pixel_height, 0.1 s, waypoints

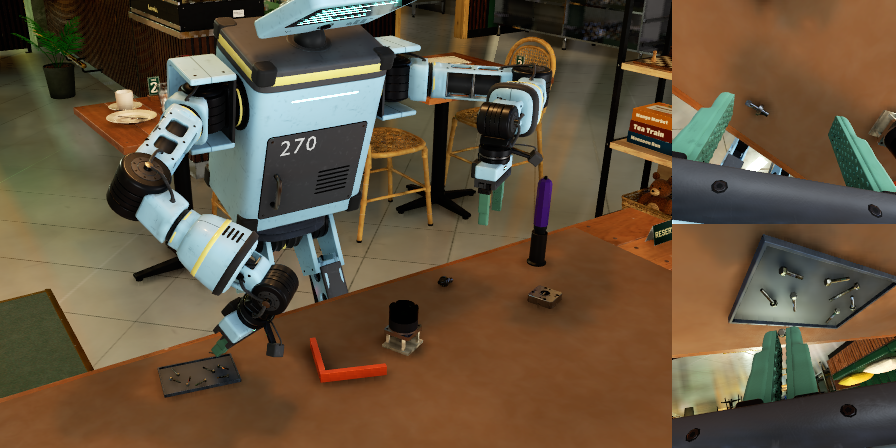R -230 815 1250, -56 78 28, -53 -8 -84, 6. L 334 646 1521, 0 100 0, -48 0 -87, 80. Camera 870, 0 40 91, 100 1 0

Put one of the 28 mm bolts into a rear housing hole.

R256335071476504483498 L489211223500500501500
